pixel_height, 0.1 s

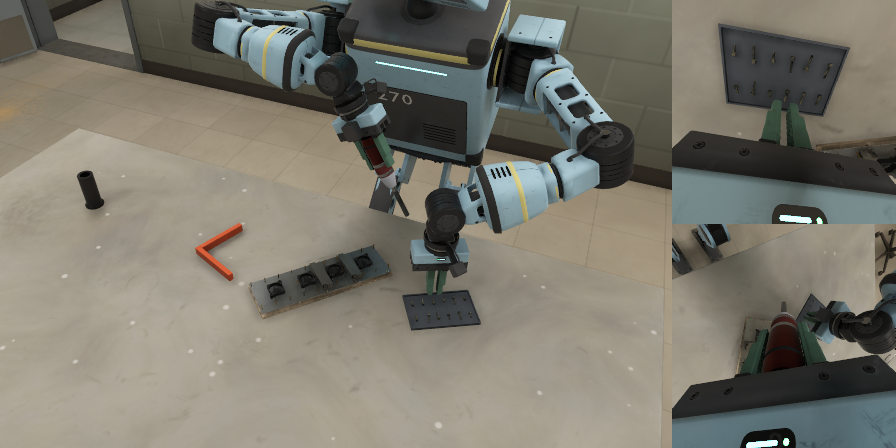R 92 674 1022, 45 87 -21, 71 -49 -51, 37. L 208 883 849, 1 100 0, -100 1 -3, 9. Base. Camera 921, 0 64 77, 100 0 0

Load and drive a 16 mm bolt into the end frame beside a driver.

R379161248500500500490 L433288037500501501501 B500500500
